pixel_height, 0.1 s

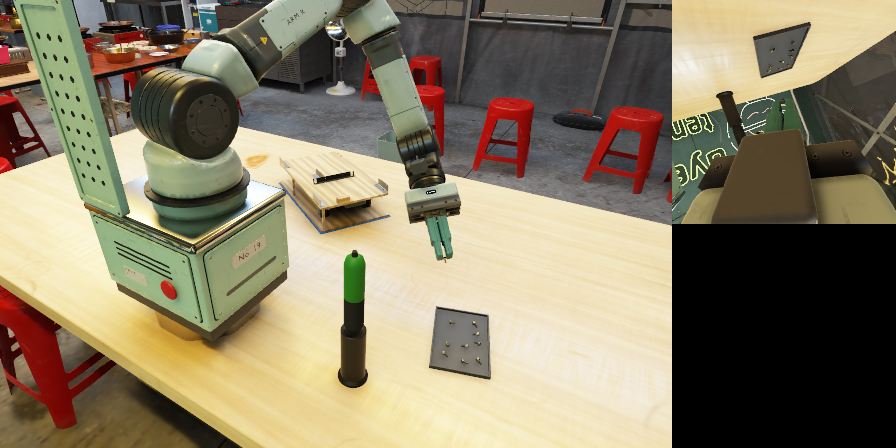R 188 456 664, 12 57 -82, 98 -22 -1, 6. Camera 579, 0 51 86, 100 1 0

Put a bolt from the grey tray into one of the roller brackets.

R440224157514508490494
